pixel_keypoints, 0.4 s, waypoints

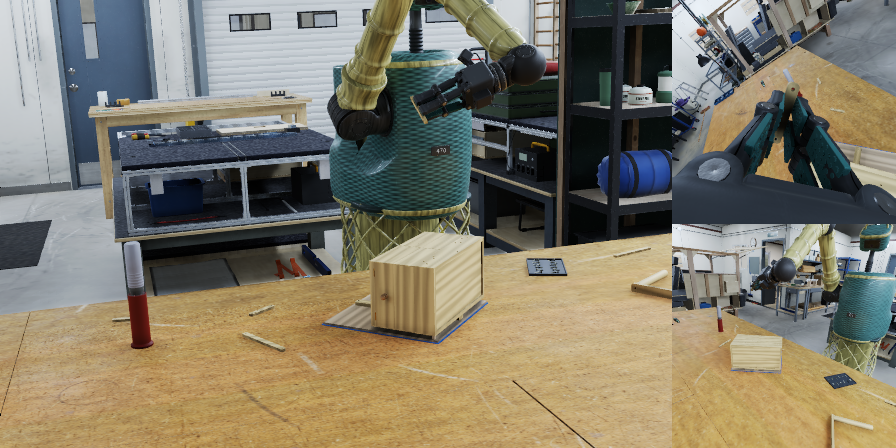R 190 -248 1725, -92 39 -4, 18 49 85, 12. Base. Camera 626, -5 -97 -22

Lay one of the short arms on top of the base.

R643315462599372470600376466 B500500500
